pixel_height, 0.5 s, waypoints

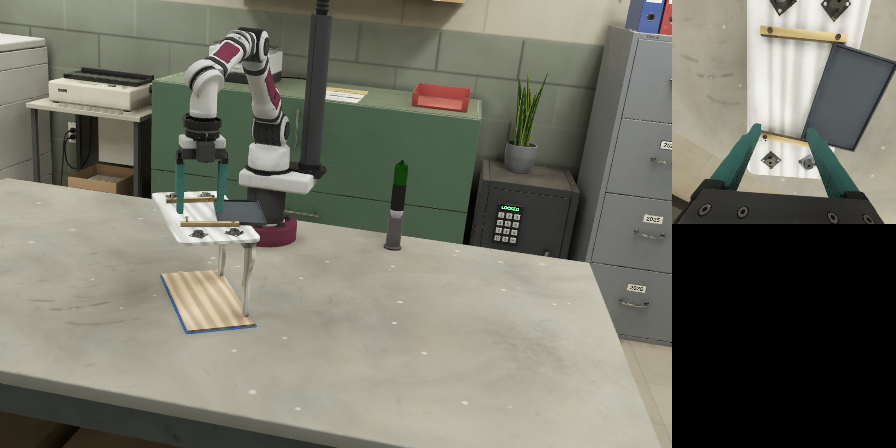R -224 445 1359, 0 100 0, 93 0 38, 66. Camera 669, 3 32 95, 100 -9 0

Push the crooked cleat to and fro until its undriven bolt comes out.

R200208218500499501514
